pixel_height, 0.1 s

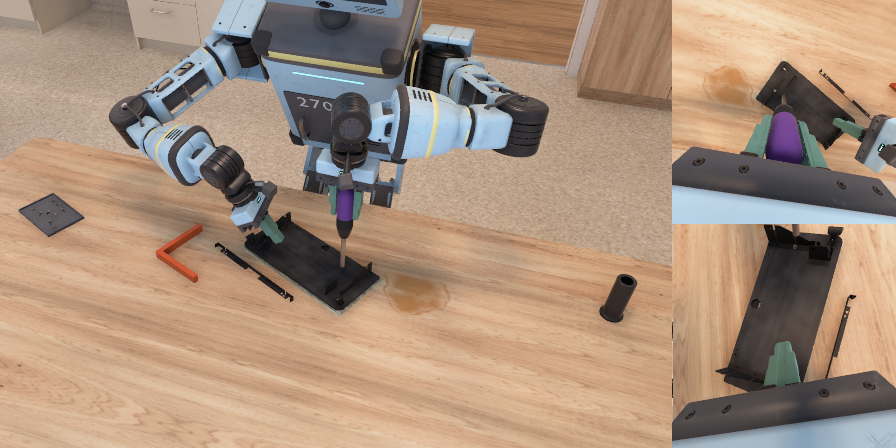R -120 876 986, 51 86 -7, -24 6 -97, 0. L 30 724 897, -2 100 1, -95 -2 30, 34. Base. Camera 942, 1 65 76, 100 -1 0

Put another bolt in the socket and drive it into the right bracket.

R260223094514523502500 L324204225503500506491 B500500500
